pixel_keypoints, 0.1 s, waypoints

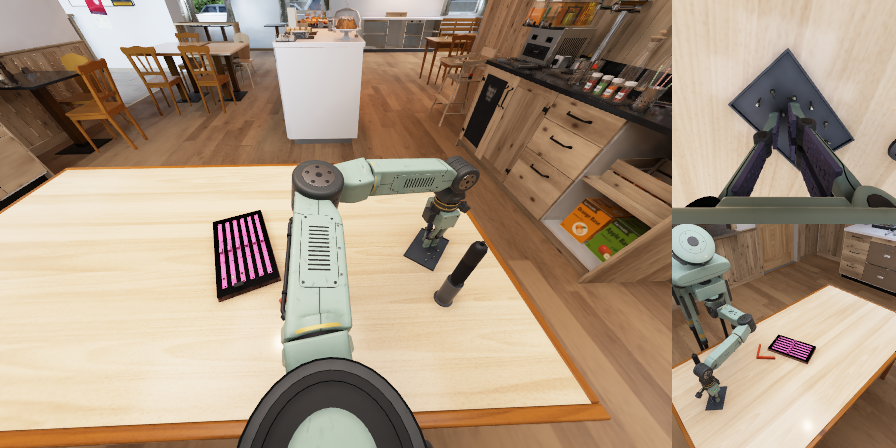R 298 51 722, 0 70 71, 22 69 -69, 10. Base. Head -2 45. Camera 571, 0 -71 -71

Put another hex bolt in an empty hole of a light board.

R603482501 B500500500 E499500
